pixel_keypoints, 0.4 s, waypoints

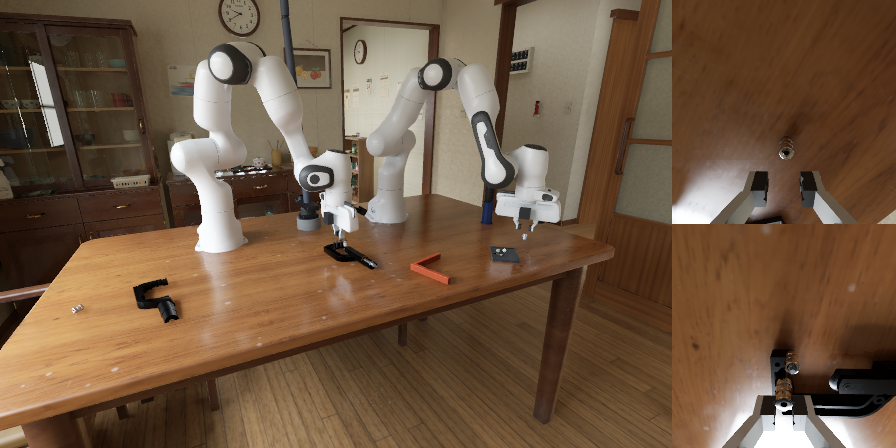R 12 33 1229, 2 95 33, 48 28 -83, 13. L 675 9 1259, 7 93 35, 80 16 -58, 26. Camera 1218, -3 -95 -30

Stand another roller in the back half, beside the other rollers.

R502464500501512497504515504 L691454500694504500680501500
